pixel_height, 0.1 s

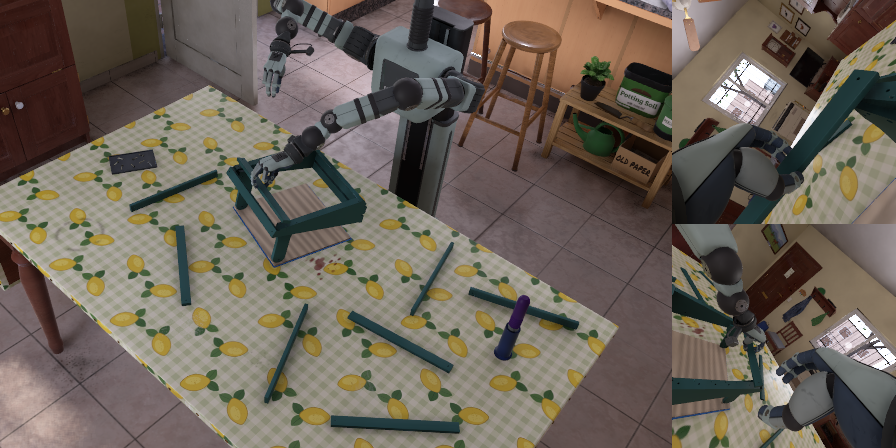R -110 1117 1755, -8 94 -33, -25 -34 -91, 41, tips 12 12 104, 20 66 105, 5 66 105, -8 34 56. L -129 1263 1490, -35 90 -26, 79 43 43, 21, tips 12 -24 104, 19 -58 105, 5 -58 105, -9 -36 47. Base. Camera 1449, 5 69 73, 100 -7 0

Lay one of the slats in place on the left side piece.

R273091332t500500500i500499500m500501500r500500500 L261185180500500500485t501486495i500507498m501506498r500501500
